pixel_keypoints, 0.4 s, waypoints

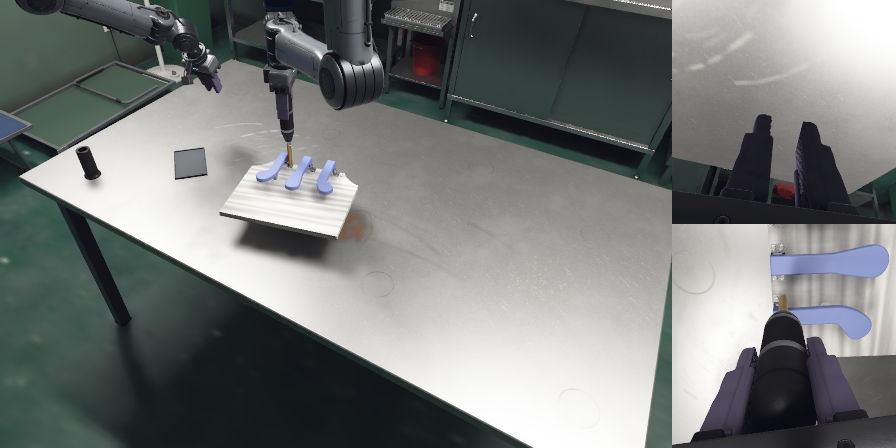R -131 -293 1255, -2 73 68, -14 67 -73, 36. L -379 -427 1514, 16 40 90, -92 -27 28, 22. Base. Camera 900, 1 -74 -68

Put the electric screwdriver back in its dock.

R444219458448288451446293471 L362253500 B500500500
